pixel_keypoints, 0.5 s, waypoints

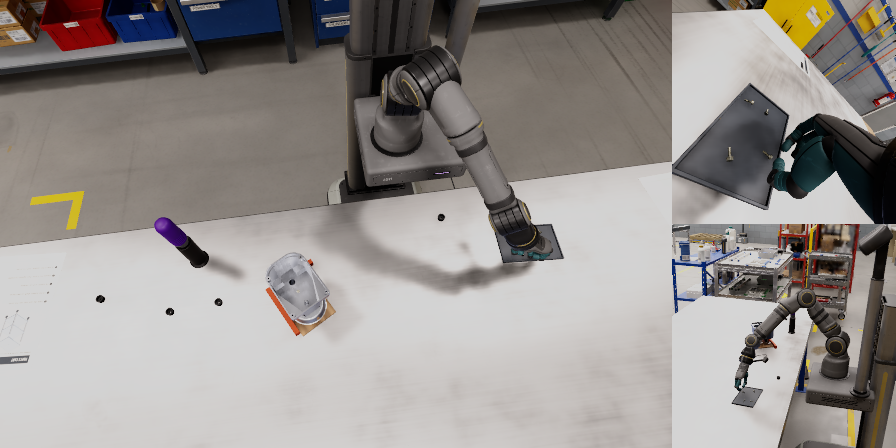R 460 77 898, 4 46 89, 98 15 -12, 5, tips 15 27 91, 15 52 92, 5 36 62. Base. Camera 870, -4 -46 -89

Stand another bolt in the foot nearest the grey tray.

R706513524679543520687544522t500500499i500500500m500500500
